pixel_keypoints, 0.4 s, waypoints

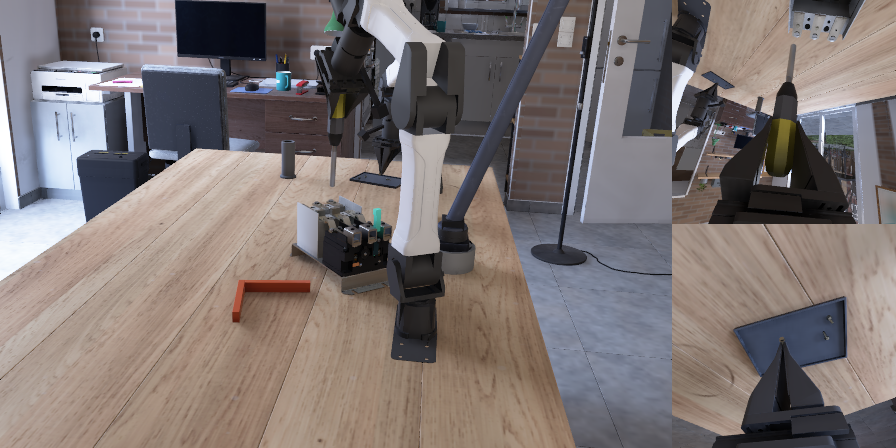R 131 -153 1980, -4 94 35, -84 -22 50, 1. L 5 -218 1360, -28 49 83, -91 12 -39, 30. Camera 1302, 3 -94 -33

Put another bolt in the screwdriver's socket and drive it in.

R529361491526426486521424483 L501279527471330529489327527
